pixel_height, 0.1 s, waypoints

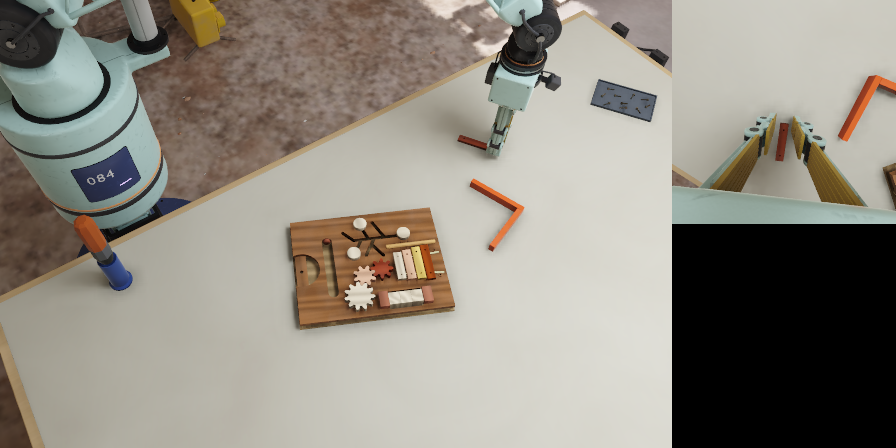R 367 1066 936, 1 100 0, -43 1 -90, 33. Base. Camera 1103, -1 83 55, 100 1 0

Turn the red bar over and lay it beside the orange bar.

R497139037499501501494 B500499500
